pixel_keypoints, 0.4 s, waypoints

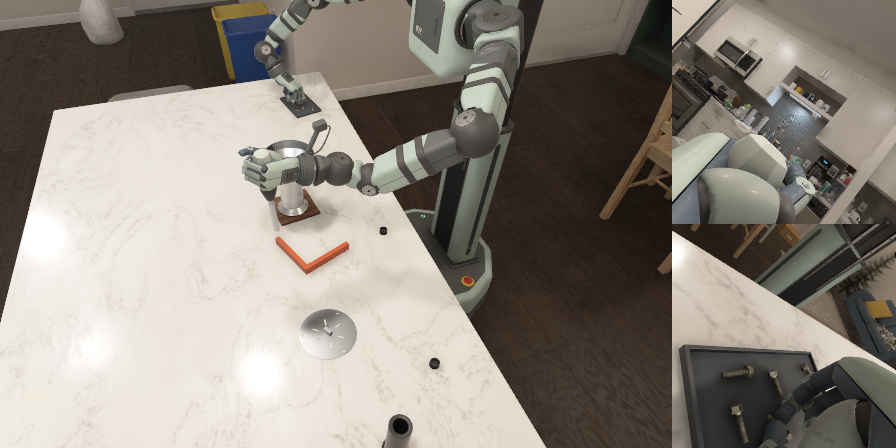R -147 -430 1653, 2 76 65, 88 30 -37, 0, tips 16 33 90, 16 46 91, 6 38 53, -9 36 47. L -187 -128 890, -94 -33 13, 29 -54 79, 0, tips 31 -49 89, 17 -31 66, 5 -29 63, -7 -25 60. Base. Camera 1613, -1 -71 -70

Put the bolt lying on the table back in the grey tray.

R455272500455319502462322499t499494500i499508500m500500503r500499503 L460428499405395500400402500t498489494i499494477m501493477r499491478 B500500500
